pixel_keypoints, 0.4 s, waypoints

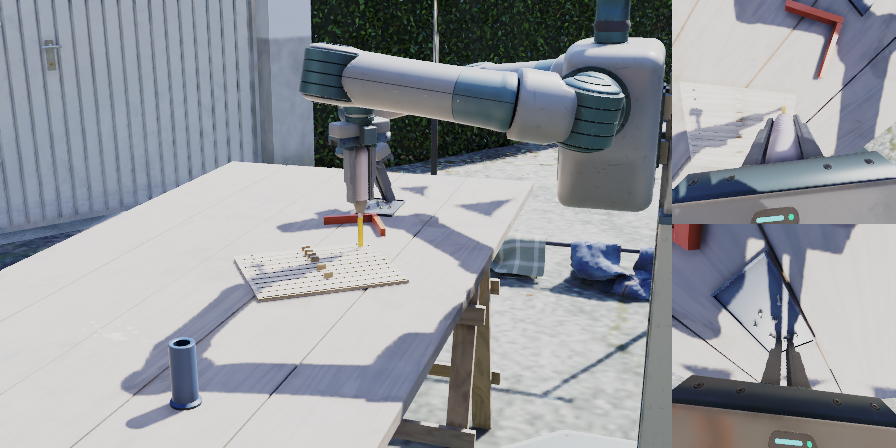R 140 -74 2290, 36 80 48, -54 -23 80, 9. L 53 -62 1871, 2 95 30, 86 -17 49, 35. Base. Camera 618, -2 -96 -29

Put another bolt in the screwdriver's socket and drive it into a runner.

R536403500553459501549457499 L522379501527459496519460506 B500500500
